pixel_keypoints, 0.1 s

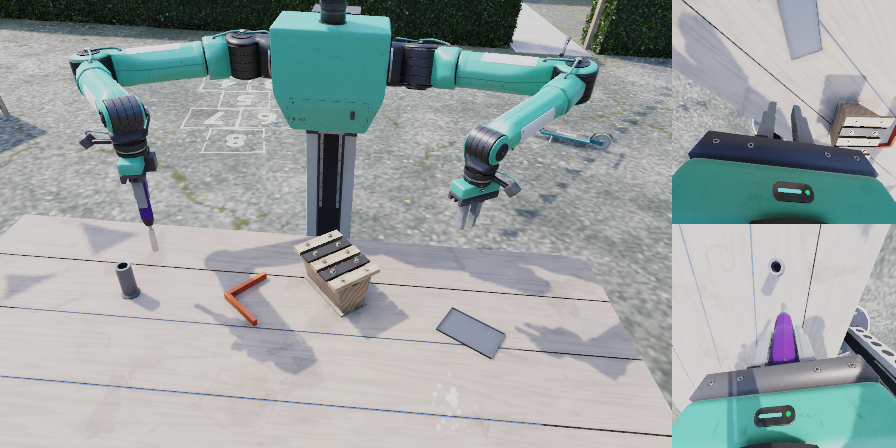R -452 -60 1080, -4 81 59, -18 -59 79, 30. L 317 -4 1122, -4 80 60, -90 23 -37, 22. Base. Camera 1659, 4 -81 -59

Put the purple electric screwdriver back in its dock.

R275396493286468504288461483 L639433501620500499636493502
